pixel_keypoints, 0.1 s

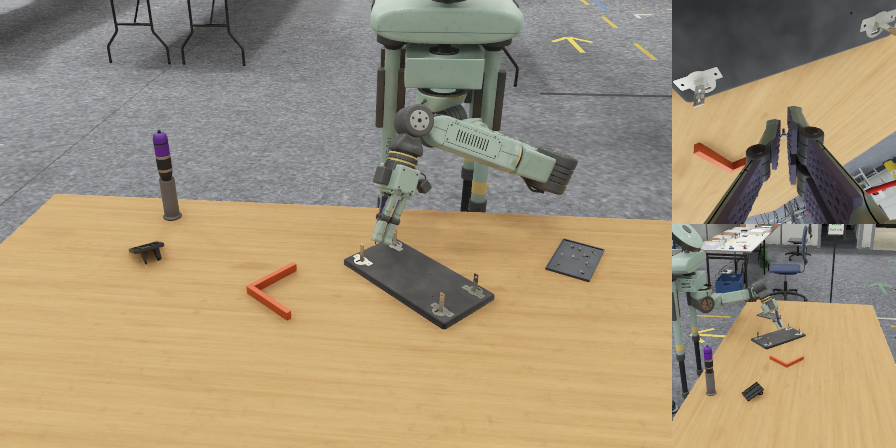R 94 22 1308, -28 96 0, 47 14 -87, 6. Base. Camera 788, -1 -87 -50

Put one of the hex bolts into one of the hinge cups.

R568433490551515493558519500 B500500500
